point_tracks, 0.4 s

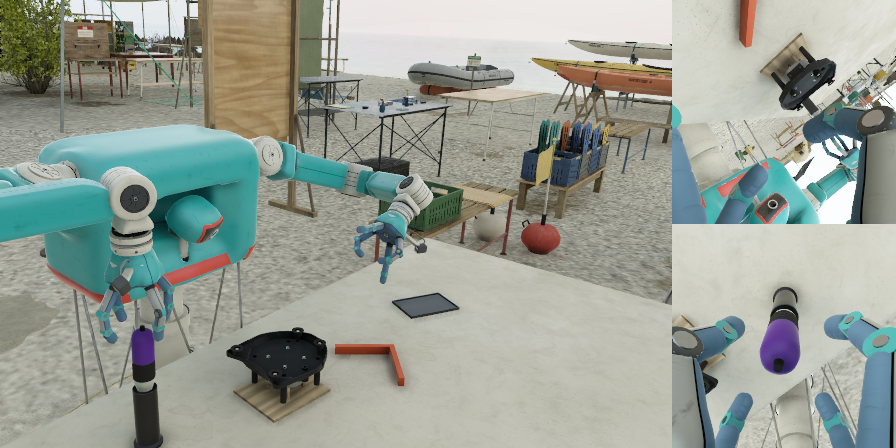R -309 157 906, -3 95 32, -80 -21 56, 78, tips 0 -46 123, 47 0 123, 0 46 123, -46 0 123. L 75 80 1295, -53 72 -44, 79 23 -57, 40, tips 0 27 111, 96 0 108, 0 -27 111, -94 0 111. Base. Camera 675, 5 -95 -32
0: (131.8, 251.9, 0.867)
1: (157.9, 333.1, 0.878)
2: (120.0, 313.5, 0.934)
3: (0.000, -0.046, 0.123)
4: (0.047, 0.000, 0.123)
5: (0.000, 0.046, 0.123)
6: (-0.046, 0.000, 0.123)
10: (394.6, 220.1, 1.348)
11: (379.7, 262.2, 1.278)
12: (357.8, 255.0, 1.312)
13: (0.000, 0.027, 0.111)
14: (0.096, 0.000, 0.108)
15: (0.000, -0.027, 0.111)
16: (-0.094, 0.000, 0.111)
base: (0.000, 0.000, 0.000)

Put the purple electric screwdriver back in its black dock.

0: (130.5, 226.2, 0.854)
1: (157.1, 309.2, 0.864)
2: (118.1, 290.3, 0.920)
6: (-0.047, 0.000, 0.123)
10: (394.8, 220.1, 1.347)
11: (379.7, 262.2, 1.278)
12: (358.0, 255.1, 1.311)
13: (0.000, 0.026, 0.111)
15: (0.000, -0.026, 0.111)
16: (-0.097, 0.000, 0.108)
